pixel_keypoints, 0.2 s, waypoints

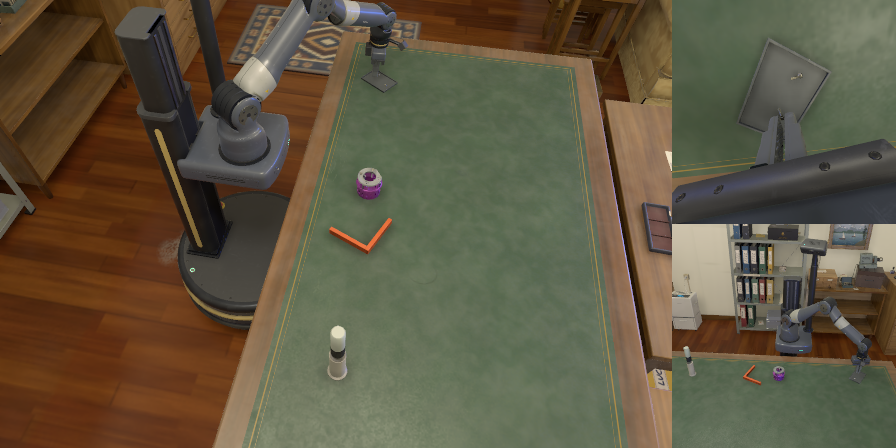R 143 -553 1859, -6 58 81, -5 81 -58, 6. Base. Camera 1205, 0 -59 -80

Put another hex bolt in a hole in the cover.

R550261439537293444536297448 B500500500
